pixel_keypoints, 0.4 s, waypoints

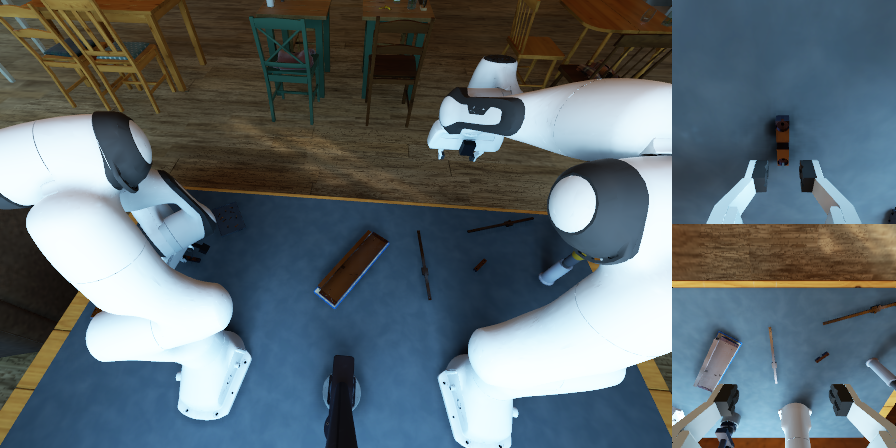R 370 -208 874, 0 59 81, 100 7 -5, 80. L -513 102 986, 0 59 81, -22 79 -57, 27. Camera 904, 0 -59 -81

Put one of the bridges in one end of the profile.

R634346500 L339520526351556524358540523
